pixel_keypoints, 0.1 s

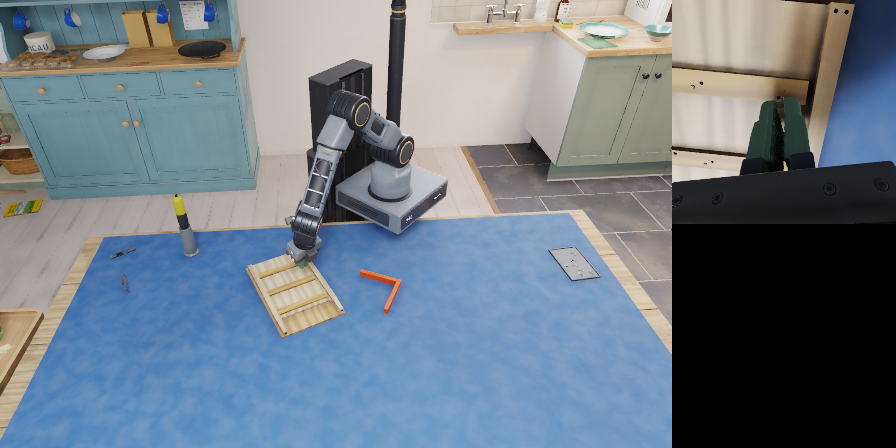R -110 119 1560, -15 65 75, 75 -42 52, 6. Base. Camera 1085, -3 -79 -61

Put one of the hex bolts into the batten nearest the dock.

R469520500462556501466554498 B500500500
